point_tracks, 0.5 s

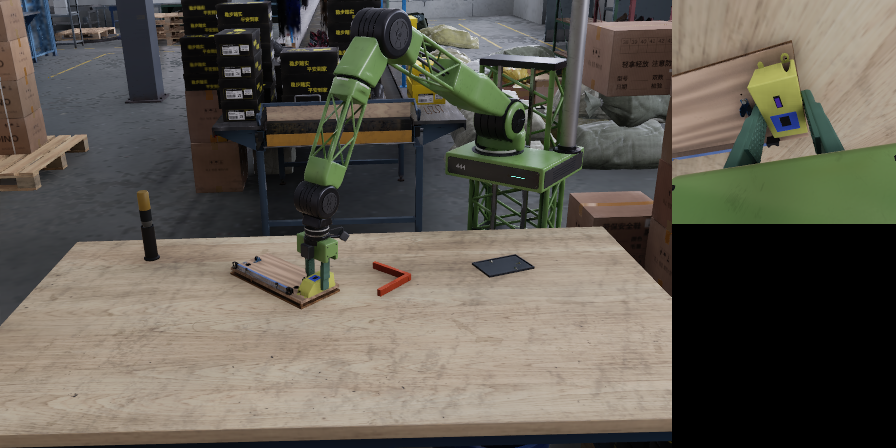R -49 164 1813, 0 94 35, 70 25 -67, 44. Base. Camera 845, -3 -93 -37
0: (316.1, 242.7, 1.771)
1: (308.6, 280.8, 1.835)
2: (324.9, 288.3, 1.792)
base: (0.000, 0.000, 0.000)

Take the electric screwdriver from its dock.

0: (316.0, 239.6, 1.767)
1: (308.0, 277.6, 1.832)
2: (325.3, 285.5, 1.787)
